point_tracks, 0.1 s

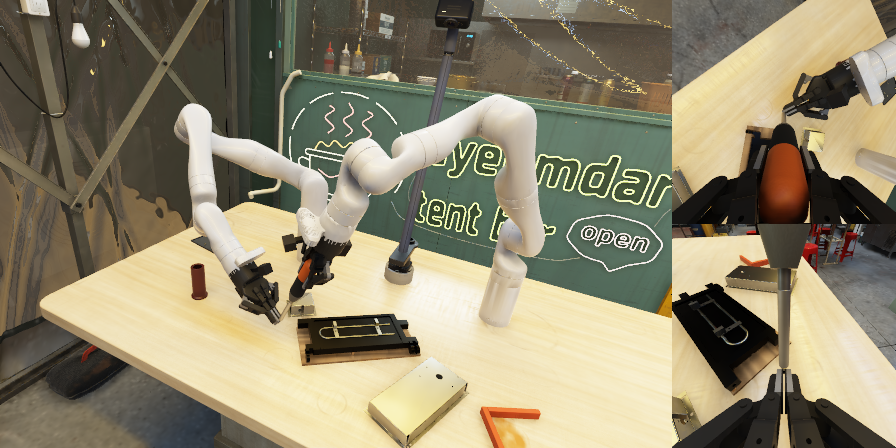R -161 233 989, 59 79 -15, -58 30 -76, 2. L -64 113 868, -41 70 59, -30 -71 63, 35. Camera 1484, 8 -91 -42
0: (245.9, 275.7, 1.006)
1: (275.1, 311.6, 0.997)
2: (269.1, 315.6, 0.981)
10: (327.8, 237.1, 0.797)
11: (303.5, 263.5, 0.885)
12: (309.8, 282.9, 0.851)

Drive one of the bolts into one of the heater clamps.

0: (245.9, 275.5, 1.006)
1: (274.9, 311.5, 0.996)
2: (269.4, 315.2, 0.981)
10: (327.5, 236.9, 0.797)
11: (301.8, 265.5, 0.878)
12: (311.0, 281.1, 0.856)
